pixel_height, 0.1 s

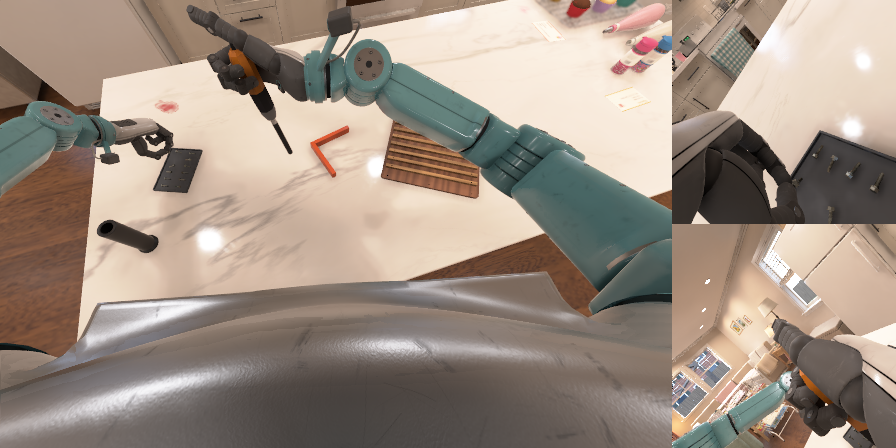R -173 212 281, -76 0 -65, -65 0 76, 0, tips 67 94 79, 22 42 70, 5 35 60. L -481 516 431, 3 100 5, -42 6 -90, 0, tips 18 -39 106, 19 -51 108, 6 -45 63. Base. Head -4 68. Camera 550, 0 93 38, 100 0 0

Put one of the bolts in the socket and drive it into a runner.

R208093337504498501500t497502500i500502495m500504495 L168151034500501500500t501496498i501505497m500500500 B500500500
